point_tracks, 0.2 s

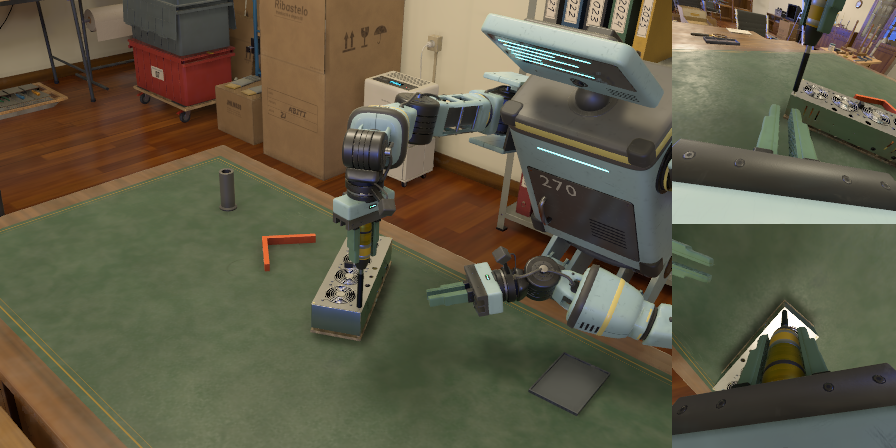R 51 53 1386, -1 89 46, -78 29 -56, 32. L 190 142 1417, -98 17 1, -7 -48 87, 12. Base. Camera 918, 2 -88 -48
0: (363.3, 193.9, 1.331)
1: (372.1, 247.0, 1.401)
2: (351.2, 255.6, 1.371)
10: (494.2, 285.5, 1.416)
11: (431.4, 291.6, 1.431)
12: (434.5, 301.0, 1.403)
base: (0.000, 0.000, 0.000)

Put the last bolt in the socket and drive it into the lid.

0: (361.8, 193.0, 1.331)
1: (364.7, 248.9, 1.392)
2: (356.6, 252.2, 1.381)
10: (494.3, 285.5, 1.416)
11: (431.5, 291.5, 1.431)
12: (434.6, 300.9, 1.403)
